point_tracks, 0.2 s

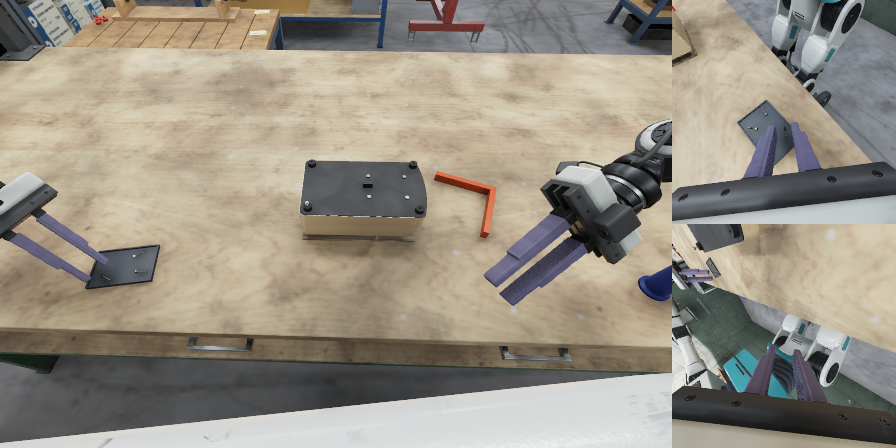R 231 84 414, -72 68 14, 68 67 28, 30. L -432 76 535, 57 68 47, -45 73 -51, 26. Base. Head -5 55. Camera 1276, 0 -58 -82
0: (576.5, 224.8, 0.398)
1: (493.7, 272.6, 0.407)
2: (513.1, 295.3, 0.421)
10: (18.4, 220.0, 0.478)
11: (78.9, 277.0, 0.523)
12: (101.4, 255.9, 0.546)
base: (0.000, 0.000, 0.000)
head: (-0.091, 0.953)

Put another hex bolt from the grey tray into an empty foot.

10: (21.0, 222.5, 0.480)
11: (84.6, 275.7, 0.529)
12: (100.2, 261.1, 0.545)
